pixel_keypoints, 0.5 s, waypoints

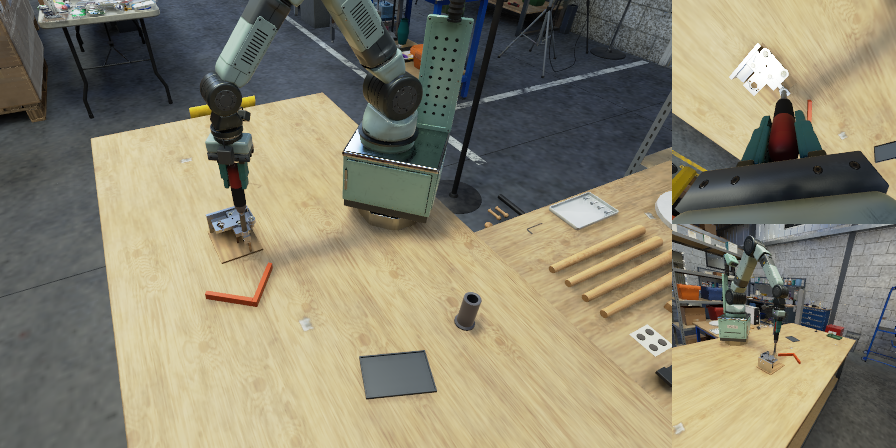R -241 -102 1031, -1 75 66, 100 5 -4, 32. Camera 841, 1 -75 -66

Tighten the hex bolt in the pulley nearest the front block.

R391368498396434497403434499
